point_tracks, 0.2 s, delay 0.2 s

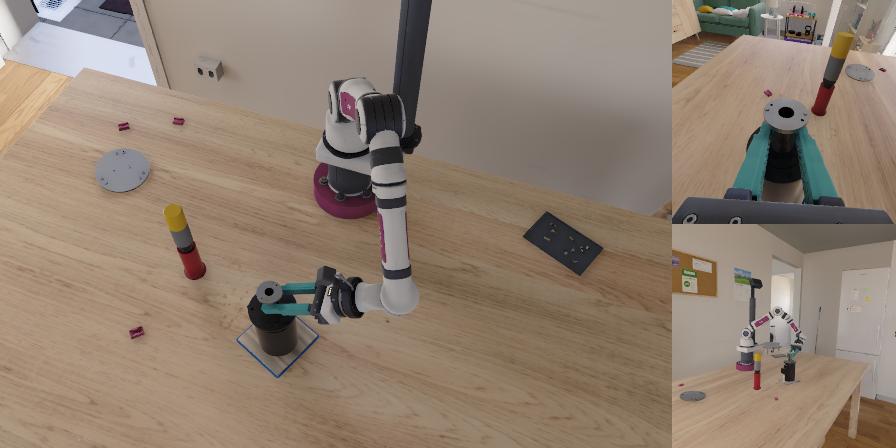R -114 135 1068, -88 8 47, 22 -80 56, 27. Camera 1118, -1 -58 -82
0: (330.3, 297.1, 1.012)
1: (267.8, 310.0, 1.054)
2: (275.2, 287.5, 1.081)

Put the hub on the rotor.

0: (331.3, 295.3, 1.014)
1: (270.7, 303.3, 1.062)
2: (273.7, 293.3, 1.074)
